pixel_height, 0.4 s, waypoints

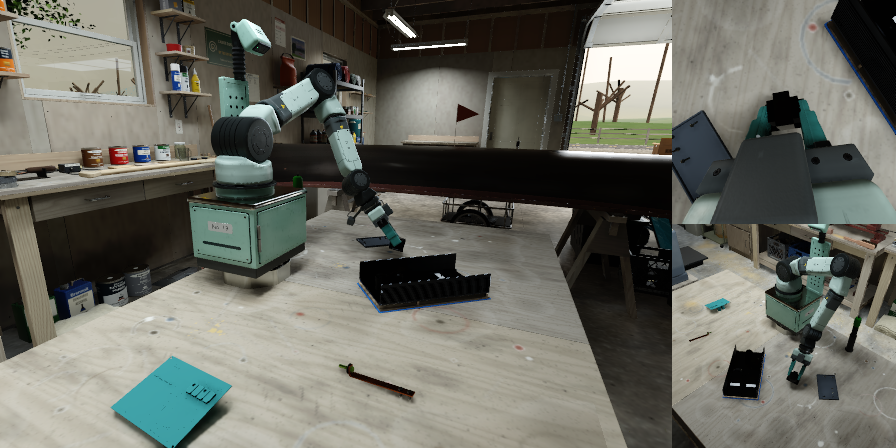R 196 356 1130, 59 79 -16, -13 -11 -99, 42. Camera 418, 0 26 97, 100 -1 0

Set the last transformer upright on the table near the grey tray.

R396246043507507476490
